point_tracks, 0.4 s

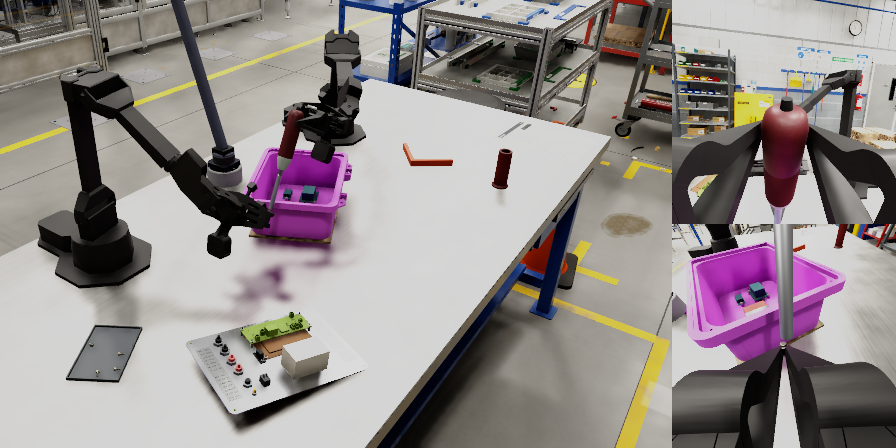R -163 -22 1451, 44 13 89, 82 33 -46, 2. L -94 -225 1413, -62 23 -75, -77 -35 53, 35. Camera 852, 3 -86 -52
0: (232.8, 205.3, 1.345)
1: (259.9, 212.0, 1.456)
2: (267.2, 215.1, 1.446)
10: (326.9, 115.5, 1.503)
11: (283.7, 118.0, 1.427)
12: (302.0, 124.6, 1.398)

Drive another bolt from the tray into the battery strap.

0: (233.5, 205.6, 1.345)
1: (260.8, 212.5, 1.456)
2: (267.6, 215.5, 1.447)
10: (326.8, 115.7, 1.503)
11: (285.3, 118.7, 1.425)
12: (300.2, 124.2, 1.401)
